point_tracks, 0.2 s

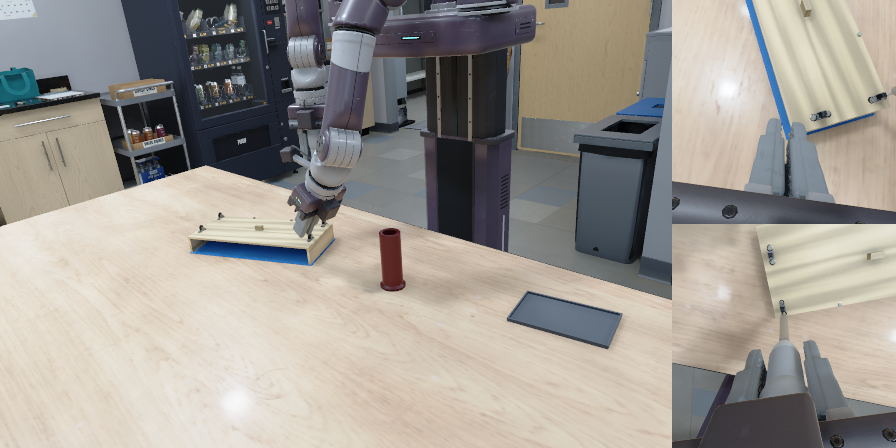R -39 -138 1102, 9 92 37, -92 -6 38, 36. L -65 7 1011, -32 61 73, 73 -33 59, 8. Base. Camera 487, -10 -92 -39
0: (311.0, 103.5, 1.057)
1: (328.8, 159.6, 1.091)
2: (305.5, 159.2, 1.112)
10: (320.1, 186.7, 0.924)
11: (307.8, 224.1, 1.020)
12: (297.0, 228.8, 1.003)
base: (0.000, 0.000, 0.000)

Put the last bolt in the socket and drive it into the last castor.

0: (310.5, 100.5, 1.055)
1: (320.9, 156.6, 1.096)
2: (312.5, 156.5, 1.103)
10: (320.1, 186.8, 0.924)
11: (308.0, 224.0, 1.020)
12: (296.8, 228.9, 1.003)
